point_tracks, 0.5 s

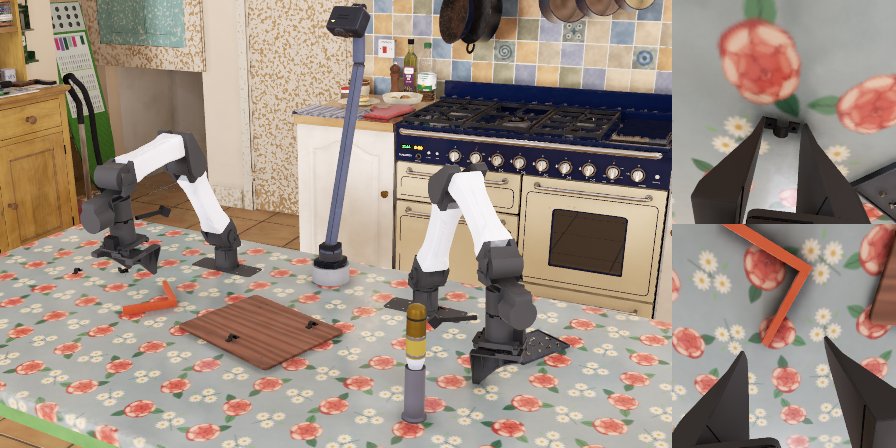R -466 103 1965, 4 92 39, 88 15 -45, 75. L 290 307 1675, 5 96 28, 40 -27 88, 36. Camera 1600, -1 -95 -32
0: (133.8, 219.8, 1.918)
1: (125.6, 262.4, 1.986)
2: (156.3, 269.3, 1.944)
10: (477.0, 318.9, 1.641)
11: (480.2, 367.4, 1.699)
12: (473.5, 379.3, 1.650)

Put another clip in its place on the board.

0: (133.9, 219.8, 1.918)
1: (125.6, 262.5, 1.986)
2: (156.4, 269.3, 1.944)
10: (477.0, 318.9, 1.641)
11: (479.9, 368.1, 1.696)
12: (473.8, 378.6, 1.653)
